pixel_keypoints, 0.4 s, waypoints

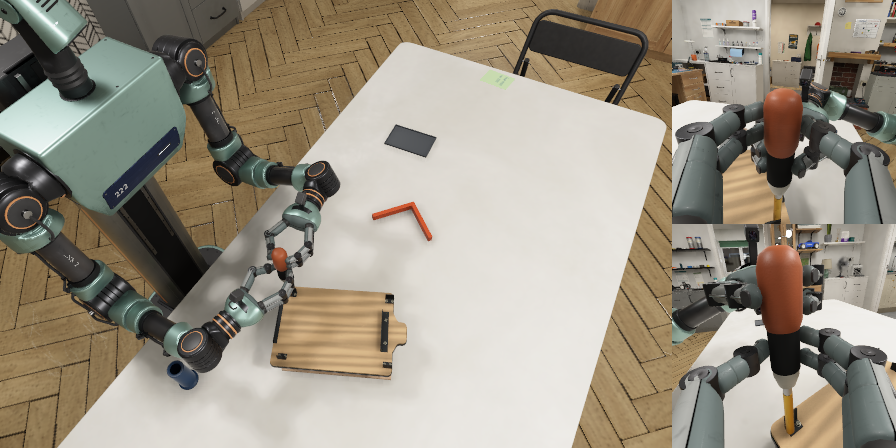R -123 108 997, 66 -64 40, 75 53 -40, 22, tips 0 -20 144, 12 20 146, -12 20 146. L -120 72 964, -37 77 -51, -93 -29 24, 27, tips 0 21 145, 12 -23 146, -12 -24 146. Base. Camera 1088, -5 -56 -83

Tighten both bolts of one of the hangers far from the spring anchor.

R406629498440565496449575502t500507498i500494499m500494498 L465484501438544498451551503t500468483i500527489m500527489 B500500500
